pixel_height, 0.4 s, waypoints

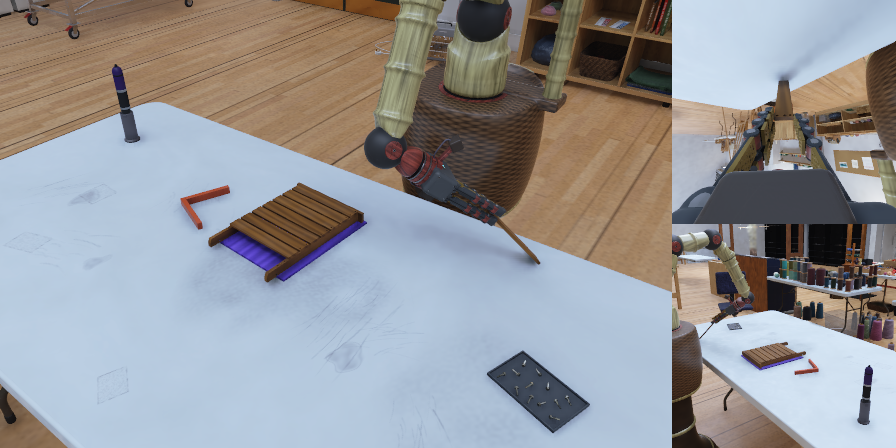R 322 673 1012, 82 57 10, -12 1 99, 31. Base. Camera 828, 0 58 82, 100 0 0

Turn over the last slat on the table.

R470225112494500554497 B500500500
